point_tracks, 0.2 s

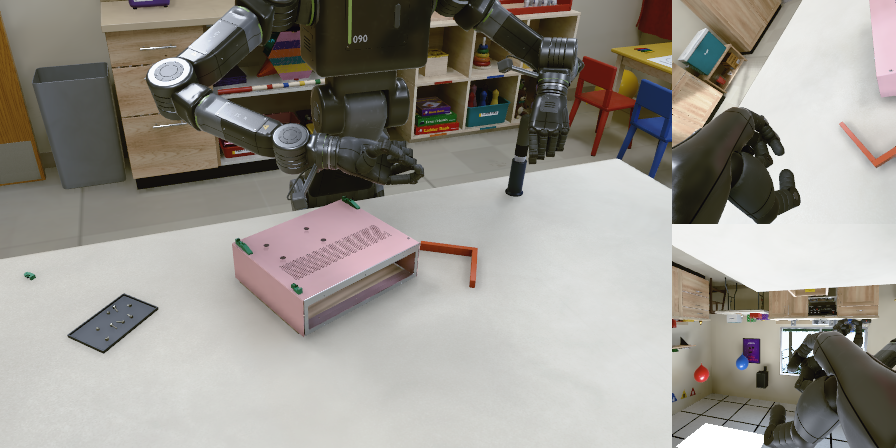R 130 -110 1011, 71 -15 -68, 68 38 63, 26, tips 16 18 107, 16 75 108, 7 43 74, -10 40 66, -21 39 60. L 410 -132 1257, 0 85 52, 29 -50 82, 8, tips 17 -30 106, 18 -64 108, 6 -43 74, -10 -41 66, -22 -39 59. Base. Camera 792, 0 -85 -52
0: (359.2, 172.2, 1.093)
1: (403.8, 151.2, 0.997)
2: (420.2, 163.7, 1.026)
3: (0.016, 0.018, 0.107)
4: (0.016, 0.075, 0.108)
5: (0.007, 0.043, 0.074)
6: (-0.010, 0.040, 0.066)
7: (-0.021, 0.039, 0.060)
10: (541.9, 105.0, 1.194)
11: (531.5, 157.2, 1.269)
12: (531.1, 162.8, 1.246)
13: (0.017, -0.030, 0.106)
14: (0.018, -0.064, 0.108)
15: (0.006, -0.043, 0.074)
16: (-0.010, -0.041, 0.066)
17: (-0.022, -0.039, 0.059)
base: (0.000, 0.000, 0.000)

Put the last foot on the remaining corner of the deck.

0: (362.8, 160.9, 1.095)
1: (393.0, 168.4, 0.983)
2: (415.0, 169.1, 1.009)
3: (0.016, 0.017, 0.107)
10: (541.9, 104.9, 1.194)
11: (531.5, 157.0, 1.268)
12: (531.2, 162.6, 1.245)
14: (0.018, -0.063, 0.108)
15: (0.006, -0.044, 0.074)
